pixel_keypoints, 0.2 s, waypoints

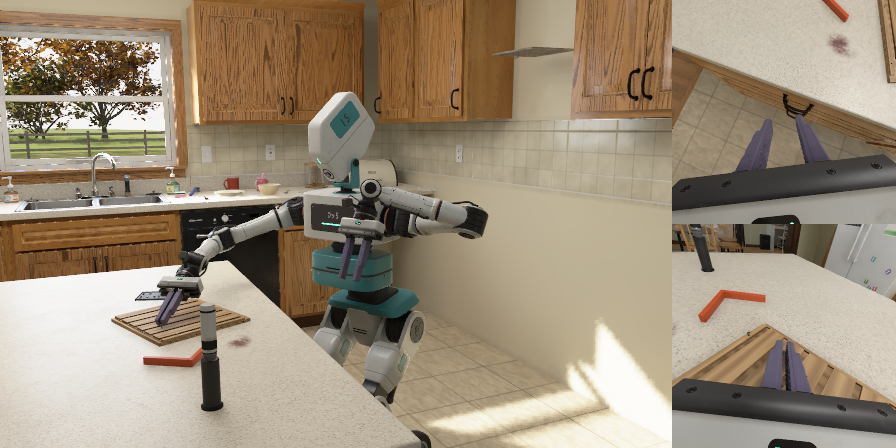R -508 280 1747, -19 60 -78, -97 -2 22, 6. L 39 149 1710, -25 95 -18, -79 -9 61, 40. Base. Camera 594, -1 -99 -16

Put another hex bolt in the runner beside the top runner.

R344604505329643502324642501 L523516500 B500500500
